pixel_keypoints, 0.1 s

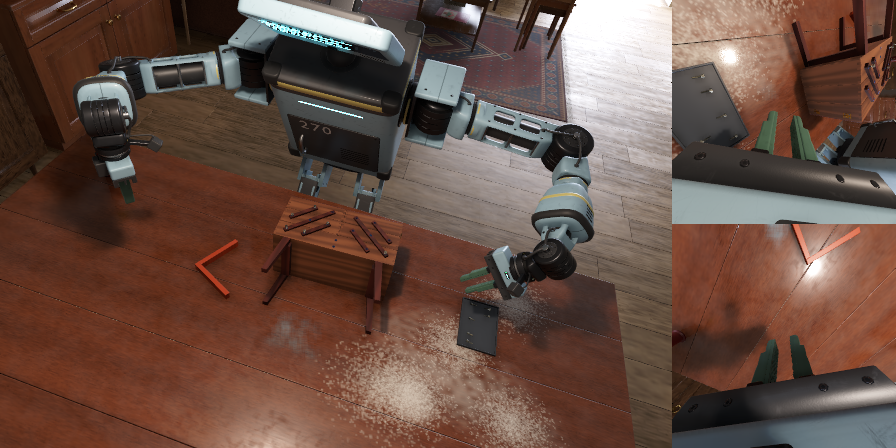R -478 -69 1082, -10 68 73, 50 67 -55, 18. L 322 145 1147, -73 33 61, -42 -91 -1, 20. Base. Camera 1019, 9 -68 -73

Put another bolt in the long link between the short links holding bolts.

R280392500 L686578516637586515642609507 B500500500
